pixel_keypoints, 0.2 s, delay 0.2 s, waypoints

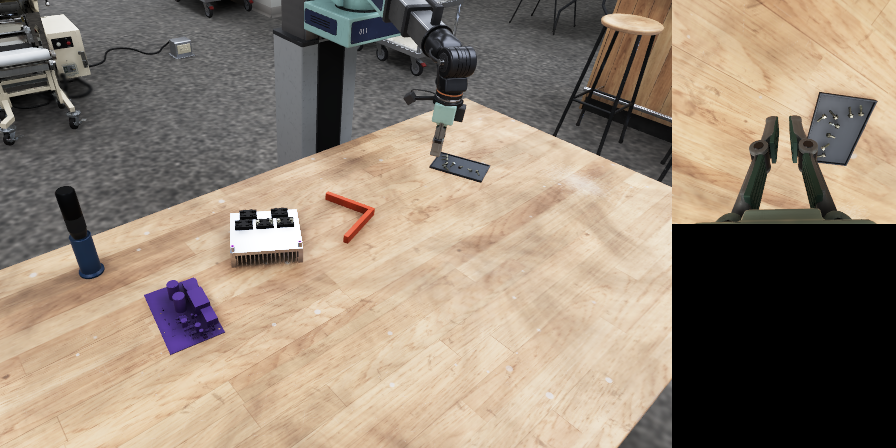R 260 -195 1305, -8 79 61, 30 -57 77, 12. Base. Camera 723, 4 -79 -61

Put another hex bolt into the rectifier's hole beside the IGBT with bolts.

R624315520619385517613374521 B500499500
